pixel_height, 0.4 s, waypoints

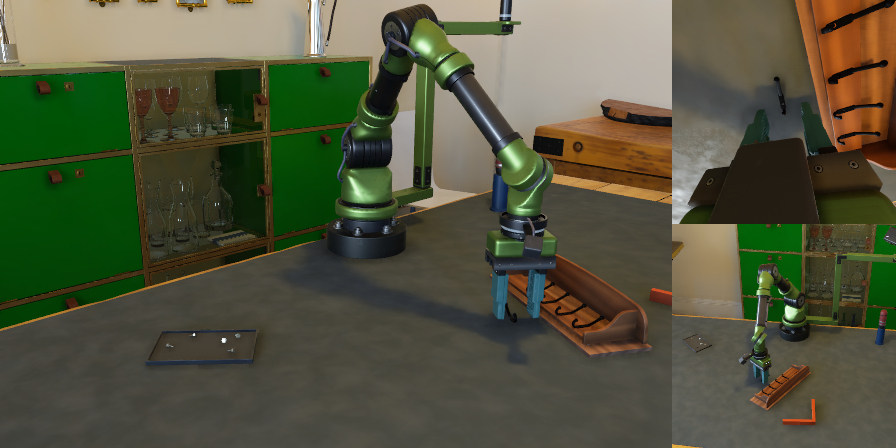R 282 418 928, 0 100 0, 100 0 7, 45. Camera 443, 0 29 96, 100 0 0

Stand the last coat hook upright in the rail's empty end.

R515313016500500500456
